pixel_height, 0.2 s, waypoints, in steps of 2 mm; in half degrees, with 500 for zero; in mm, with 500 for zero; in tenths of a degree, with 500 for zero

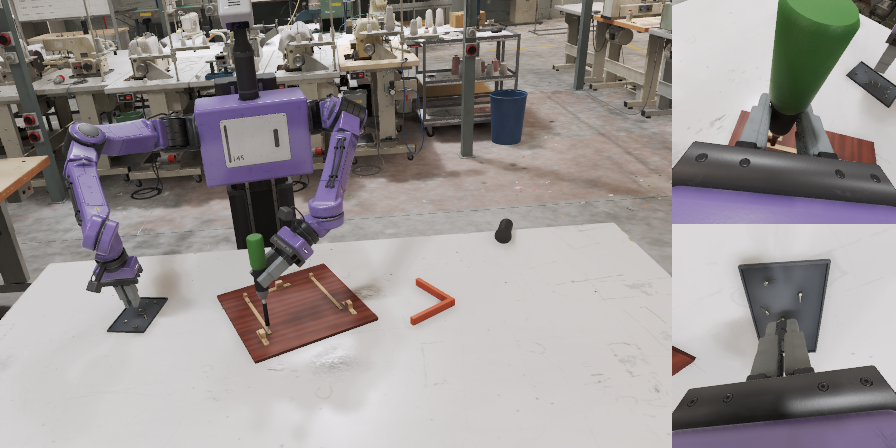R -559 746 1200, 5 98 21, -100 5 2, 9. L -214 644 1103, -74 50 -46, -53 1 85, 31. Base. Camera 1562, -3 43 90, 100 7 0

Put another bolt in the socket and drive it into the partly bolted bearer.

R123307400511506505501 L260275460500500500469 B500500500
